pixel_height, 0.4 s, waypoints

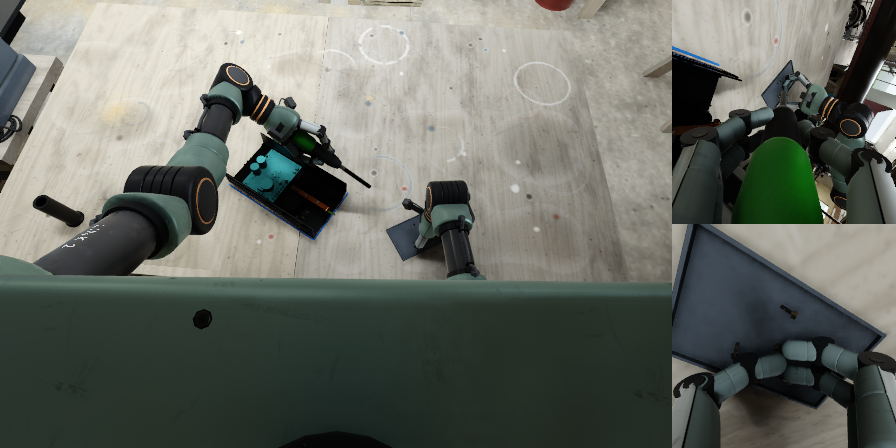R 238 829 288, 7 100 1, 53 -4 85, 0, tips 0 -7 129, 12 7 130, -12 7 131. L -28 644 424, 78 54 -30, 57 -82 2, 20, tips 0 19 144, 12 -17 146, -12 -19 146. Base. Camera 830, 0 93 36, 100 0 0

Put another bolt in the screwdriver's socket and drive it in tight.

R424235000500500500500t500506497i500495498m500493496 L323152186500500500485t500470485i500524490m500527487 B500500500
